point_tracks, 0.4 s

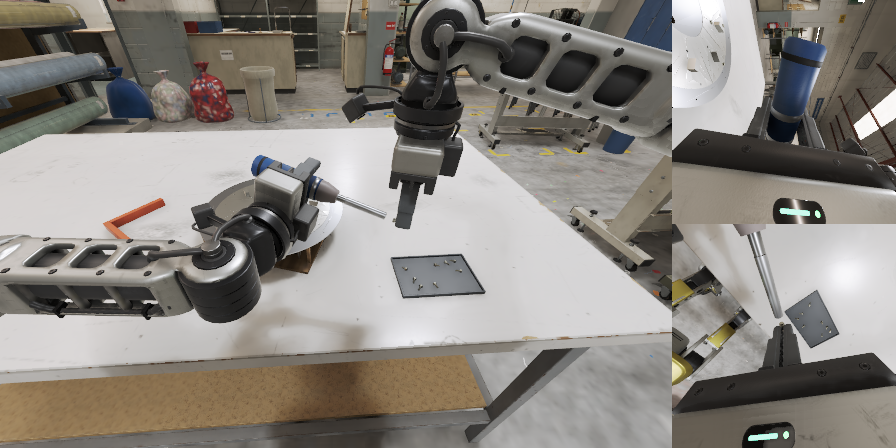R 95 -9 369, -1 78 62, 30 -59 75, 2. L -41 -70 404, 31 -58 75, 23 -72 -65, 34. Base. Head -4 38. Camera 389, 0 -79 -62
0: (421.4, 130.0, 0.295)
1: (402.4, 221.1, 0.361)
2: (404.2, 212.1, 0.378)
10: (269.2, 222.8, 0.313)
11: (311.2, 161.3, 0.386)
12: (305.3, 190.9, 0.421)
base: (0.000, 0.000, 0.000)
head: (-0.072, 0.665)

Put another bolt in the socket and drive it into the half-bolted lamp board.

0: (419.5, 128.9, 0.295)
1: (401.0, 219.8, 0.362)
2: (402.7, 211.5, 0.377)
10: (269.2, 222.9, 0.314)
11: (309.3, 171.2, 0.397)
12: (307.1, 182.2, 0.410)
